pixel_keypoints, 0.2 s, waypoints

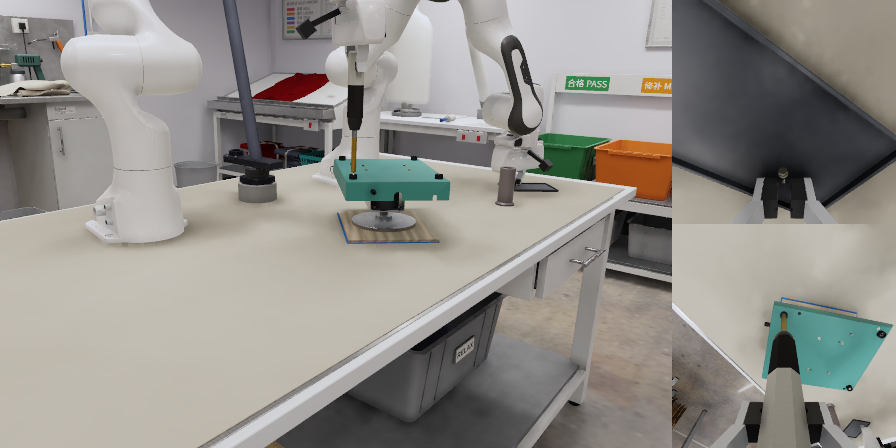R 39 -293 1025, 5 95 30, -28 -27 92, 28. L 535 -129 1660, -5 95 32, -81 15 -56, 8. Camera 345, 2 -96 -28

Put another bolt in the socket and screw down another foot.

R517157500522261512518261487 L683375500675435501679433498
